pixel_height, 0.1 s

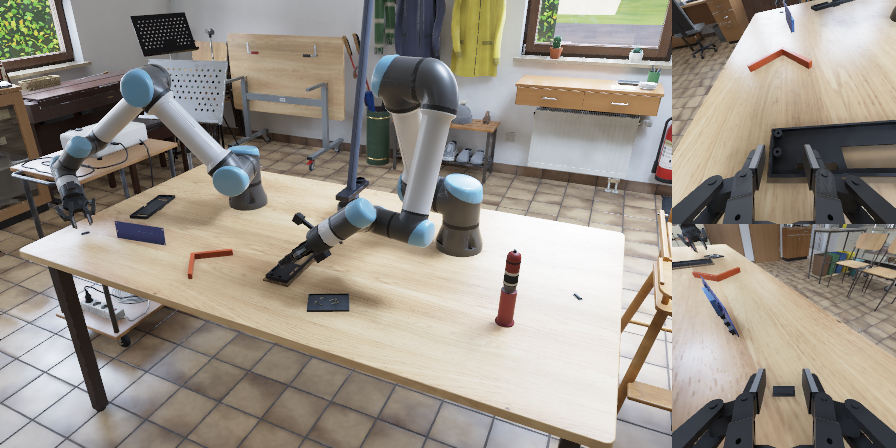R -912 774 1650, 48 50 -72, -83 0 -55, 40. L -148 745 1305, -74 63 24, 43 17 89, 42. Camera 819, -1 44 90, 100 2 0

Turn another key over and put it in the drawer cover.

R081220043500500500494 L289258074500500500500
